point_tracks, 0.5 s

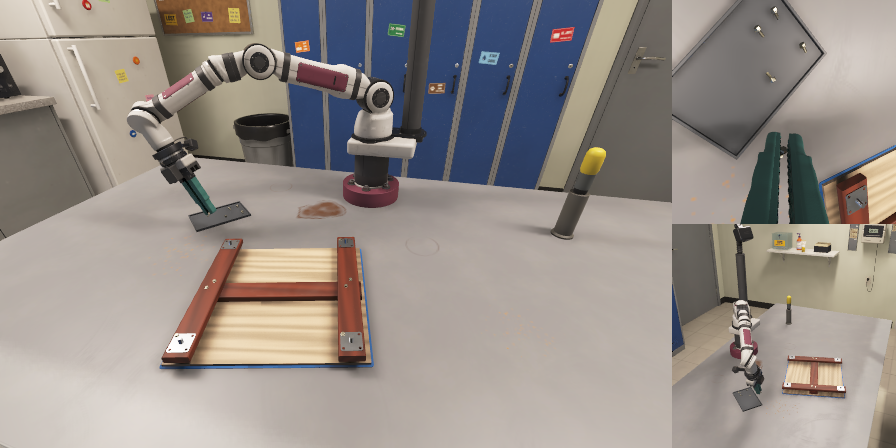R -325 -38 797, 41 81 43, 87 -20 -45, 6. Camera 434, -2 -85 -52
0: (178.8, 166.6, 0.746)
1: (204.4, 209.2, 0.803)
2: (211.4, 207.0, 0.792)

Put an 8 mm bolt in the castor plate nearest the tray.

0: (177.6, 169.9, 0.749)
1: (212.0, 209.0, 0.784)
2: (212.8, 207.8, 0.767)
